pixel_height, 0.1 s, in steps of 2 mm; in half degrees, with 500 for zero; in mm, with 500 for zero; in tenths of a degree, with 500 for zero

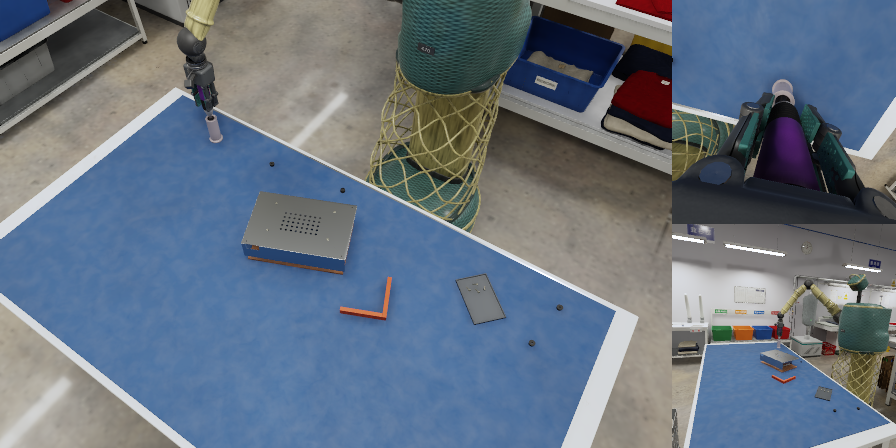R -445 1198 1391, -1 100 0, -84 -1 55, 34. Base. Camera 2132, -1 81 59, 100 1 0

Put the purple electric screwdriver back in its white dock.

R206101466500500500490 B500500500
